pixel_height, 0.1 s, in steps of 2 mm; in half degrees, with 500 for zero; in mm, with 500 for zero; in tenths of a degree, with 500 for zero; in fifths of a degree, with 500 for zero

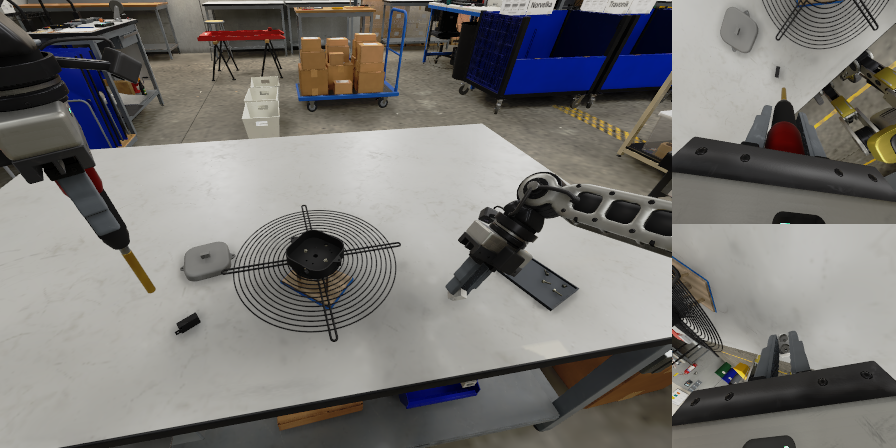R 224 434 333, -52 82 -25, 84 54 3, 15. L -262 199 257, 1 100 1, 63 0 -77, 35. Base. Head 0 40. Camera 1243, 0 64 77, 100 0 0

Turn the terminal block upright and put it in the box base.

R457288404528482515494 L099211522500500500490 B500500500 E499500
